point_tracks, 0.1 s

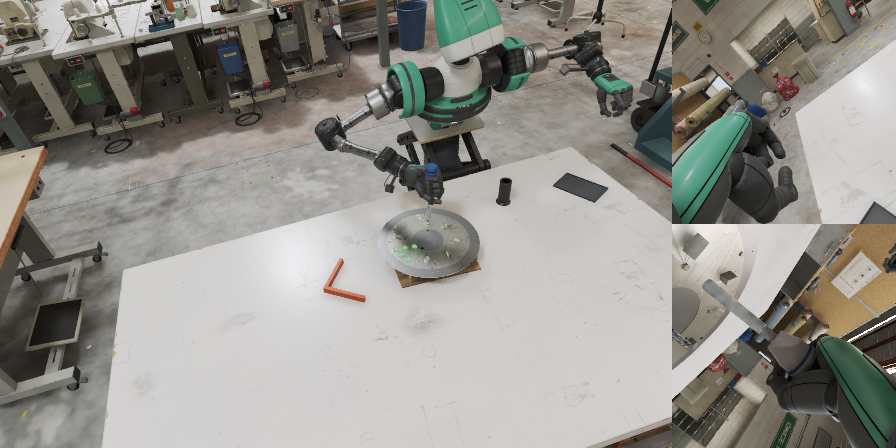R 293 -68 1343, 18 69 -70, 98 -9 16, 0, tips 35 64 103, 20 37 69, 5 36 68, -9 32 64, -22 30 62. L 849 -325 1417, 22 93 28, -18 -24 95, 2, tips 17 -34 106, 18 -60 108, 7 -43 74, -10 -40 66, -21 -39 59. Base. Camera 1064, -13 -74 -66
0: (422.9, 174.1, 1.427)
1: (432.7, 199.8, 1.341)
2: (439.2, 199.2, 1.344)
3: (0.035, 0.064, 0.103)
4: (0.020, 0.037, 0.069)
5: (0.005, 0.036, 0.068)
6: (-0.009, 0.032, 0.064)
7: (-0.022, 0.030, 0.062)
10: (609.5, 77.1, 1.384)
11: (609.1, 117.0, 1.428)
12: (614.6, 117.2, 1.406)
13: (0.017, -0.034, 0.106)
14: (0.018, -0.060, 0.108)
15: (0.007, -0.043, 0.074)
16: (-0.010, -0.040, 0.066)
17: (-0.021, -0.039, 0.059)
base: (0.000, 0.000, 0.000)

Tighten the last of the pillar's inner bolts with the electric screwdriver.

0: (427.9, 175.1, 1.417)
1: (438.1, 201.2, 1.331)
2: (444.6, 200.5, 1.334)
3: (0.034, 0.066, 0.102)
4: (0.021, 0.043, 0.056)
5: (0.005, 0.043, 0.057)
6: (-0.011, 0.042, 0.056)
7: (-0.021, 0.039, 0.049)
10: (609.6, 77.2, 1.384)
11: (609.1, 117.1, 1.428)
12: (614.6, 117.2, 1.407)
14: (0.018, -0.060, 0.107)
15: (0.007, -0.043, 0.075)
16: (-0.010, -0.041, 0.066)
